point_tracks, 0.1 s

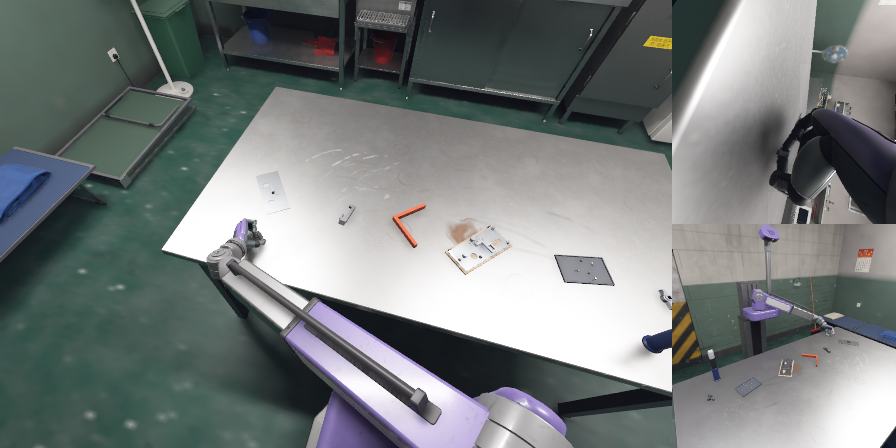R -247 33 1057, 66 -6 75, -58 -67 46, 0, tips 18 34 104, 19 59 104, 7 34 79, -8 29 71, -17 31 63. Base. Head 17 55. Camera 894, 0 -57 -82
0: (228.6, 236.0, 0.968)
1: (262.8, 234.9, 1.053)
2: (259.9, 230.9, 1.062)
3: (0.018, 0.034, 0.104)
4: (0.019, 0.059, 0.104)
5: (0.007, 0.034, 0.079)
6: (-0.008, 0.029, 0.071)
7: (-0.017, 0.031, 0.063)
base: (0.000, 0.000, 0.000)
head: (0.297, 0.960)

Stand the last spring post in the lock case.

0: (228.0, 238.4, 0.974)
1: (262.8, 235.6, 1.055)
2: (260.0, 231.5, 1.064)
3: (0.018, 0.035, 0.103)
4: (0.020, 0.056, 0.103)
6: (-0.008, 0.030, 0.070)
7: (-0.016, 0.031, 0.064)
